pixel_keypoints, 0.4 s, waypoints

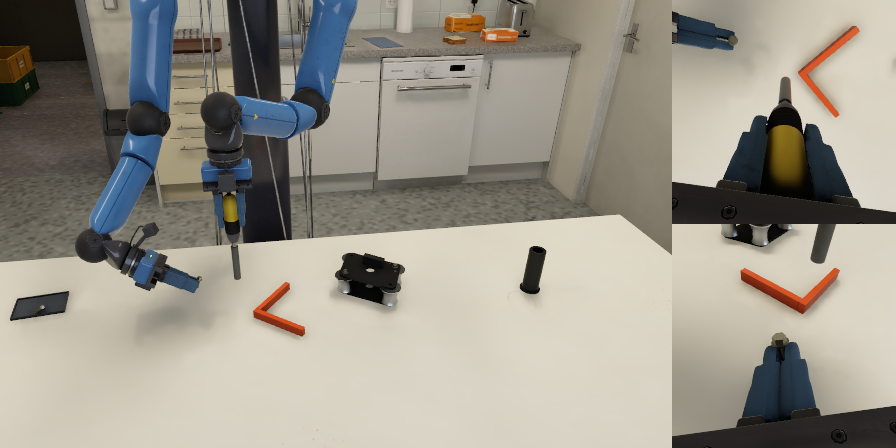R -324 136 1237, 87 41 27, 18 24 -95, 5. L -215 -9 1128, 1 90 43, 99 -7 13, 31. Base. Camera 802, 1 -87 -49

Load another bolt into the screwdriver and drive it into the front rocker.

R328554517378586494375592500 L390408500400490498391492502
